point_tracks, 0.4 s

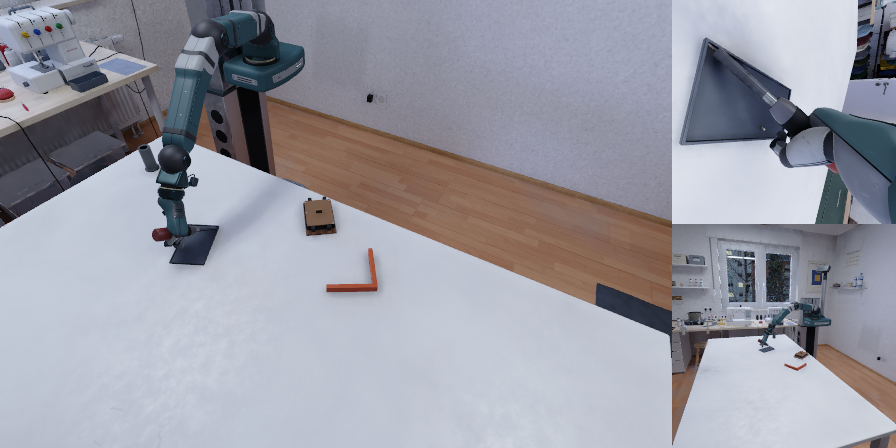R -471 55 982, -61 67 42, 56 74 -36, 0, tips 35 65 102, 20 40 65, 6 40 64. Base. Camera 780, 2 -70 -71
0: (182.4, 213.5, 0.931)
1: (162.2, 240.4, 0.985)
2: (165.0, 245.9, 0.978)
3: (0.035, 0.065, 0.102)
4: (0.020, 0.040, 0.065)
5: (0.006, 0.040, 0.064)
base: (0.000, 0.000, 0.000)

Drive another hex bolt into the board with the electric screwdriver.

0: (178.1, 209.3, 0.939)
1: (160.4, 236.4, 0.998)
2: (162.3, 241.9, 0.988)
3: (0.034, 0.066, 0.102)
4: (0.022, 0.049, 0.059)
5: (0.005, 0.046, 0.060)
